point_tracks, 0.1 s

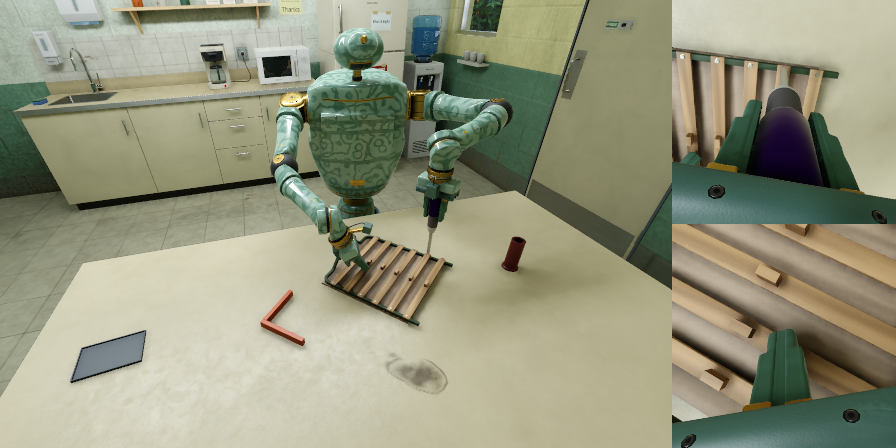R 87 130 987, 53 68 51, 10 55 -83, 0. L 292 -27 962, 4 83 55, 77 33 -55, 36. Base. Camera 692, -3 -83 -55
0: (343.1, 240.0, 0.925)
1: (362.8, 263.3, 0.995)
2: (363.9, 267.6, 0.978)
10: (438.2, 177.2, 0.896)
11: (441.8, 216.8, 0.947)
12: (424.2, 211.0, 0.978)
base: (0.000, 0.000, 0.000)

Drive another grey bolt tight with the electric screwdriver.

0: (343.4, 241.7, 0.929)
1: (362.8, 264.8, 0.999)
2: (363.9, 269.1, 0.982)
10: (438.1, 178.3, 0.896)
11: (440.4, 216.5, 0.953)
12: (425.2, 212.8, 0.973)
